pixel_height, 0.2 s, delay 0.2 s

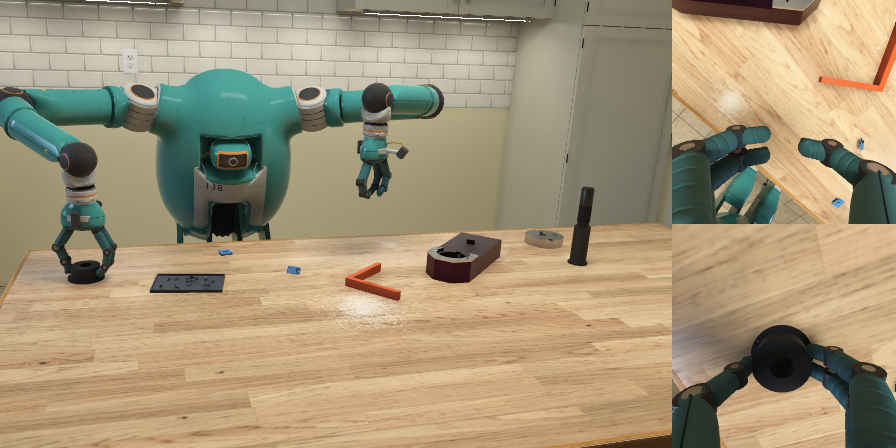R -515 501 1327, 0 100 0, 100 0 -1, 53, tips 0 -38 145, 12 31 146, -12 31 146. L 99 375 1539, -1 100 0, -49 0 -87, 26, tips 0 22 130, 12 -21 130, -12 -21 130. Base. Camera 527, 1 28 96, 100 -4 0

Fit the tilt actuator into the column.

R096250063501487489485t500517497i500488498m500488498 L361192164500453525562t500534516i500471516m500471516 B500500500
